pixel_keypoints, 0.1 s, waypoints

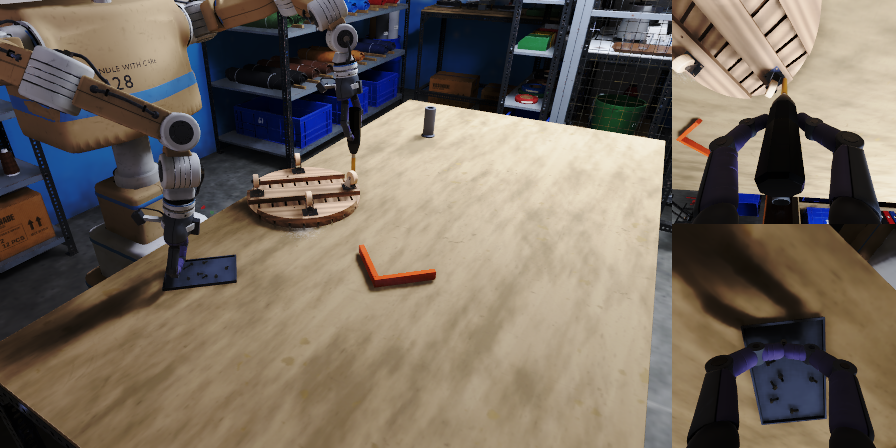R -332 100 994, -18 85 50, -4 -52 86, 0, tips 0 -7 130, 0 6 131. L 47 -238 1241, 14 89 43, 40 -45 80, 26, tips 0 20 144, 0 -22 146. Base. Camera 606, 0 -86 -51

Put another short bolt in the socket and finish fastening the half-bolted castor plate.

R343497500t500518485i500472476 L511288496519355491515360501t500468484i500546471 B500500500
